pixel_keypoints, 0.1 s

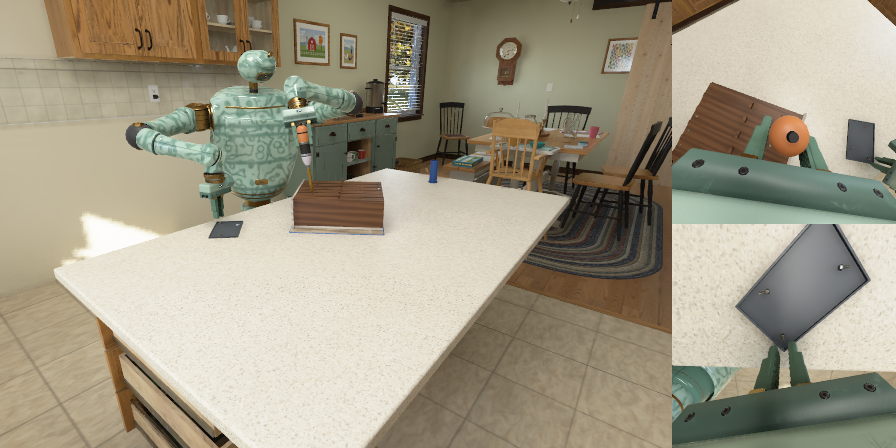R -424 -35 1356, 0 94 34, -41 31 -86, 14. L -107 -272 1264, 17 96 -20, -98 17 -4, 35. Base. Camera 1240, 0 -94 -35

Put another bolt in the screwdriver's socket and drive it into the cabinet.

R379436500385482500379486500 L463330501465379502470377501 B500500500
